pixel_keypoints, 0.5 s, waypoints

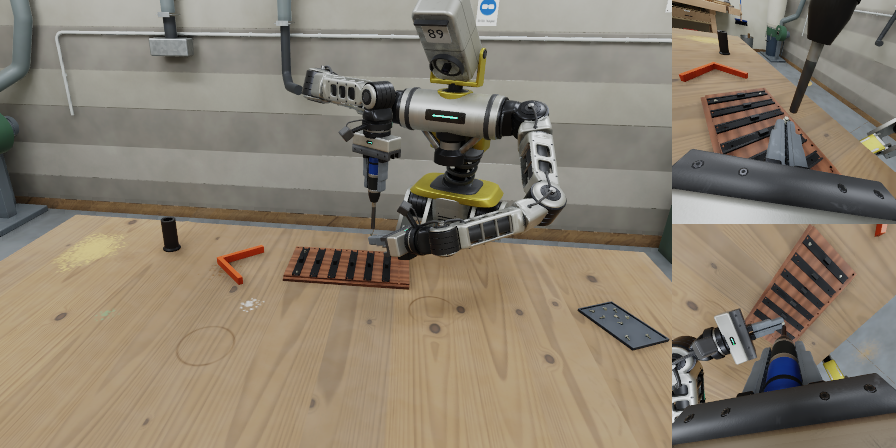R 93 -95 1187, -1 92 40, -70 -29 65, 31. L 97 39 1233, -67 2 75, 71 -28 64, 2. Base. Camera 623, 1 -91 -40

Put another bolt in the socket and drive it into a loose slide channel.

R537375502543450505530445499 L575522500539520498536523502 B500500500
